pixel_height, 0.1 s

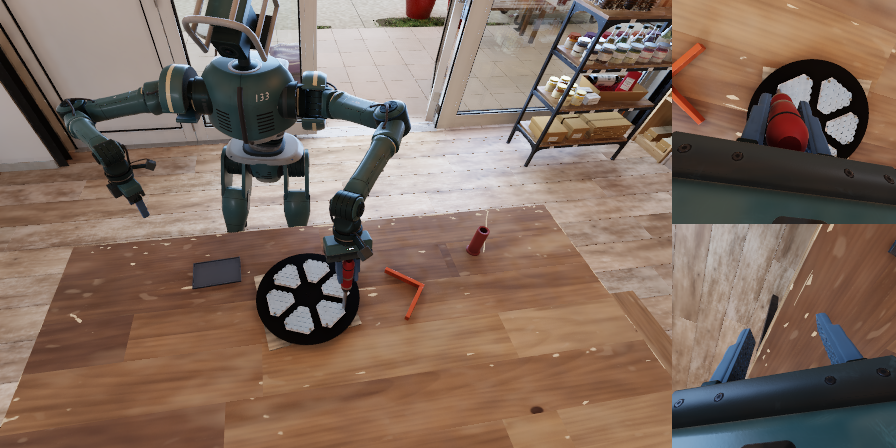R -584 829 775, 1 100 0, 74 0 -68, 70. L 60 772 499, 6 96 -26, -98 0 -22, 30. Base. Camera 983, 3 75 66, 100 -4 0

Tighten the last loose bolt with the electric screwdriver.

R138206154500500500500 L347275212500500500470 B500500500
